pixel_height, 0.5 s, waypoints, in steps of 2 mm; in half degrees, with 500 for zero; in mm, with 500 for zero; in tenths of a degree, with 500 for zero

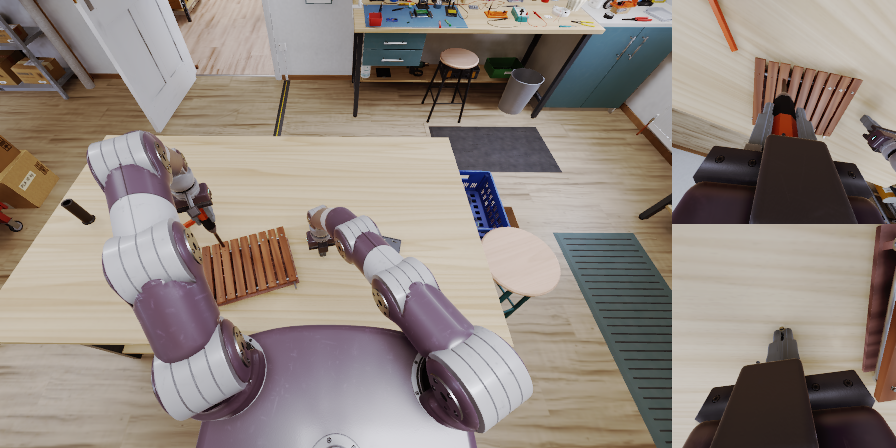R -49 937 496, 0 100 0, -98 0 -20, 2. L -398 716 494, 1 100 -2, 95 0 32, 31. Base. Camera 1709, 0 83 55, 100 0 0

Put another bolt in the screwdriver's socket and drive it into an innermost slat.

R321244411500500500498 L204217497500500500469 B500500500
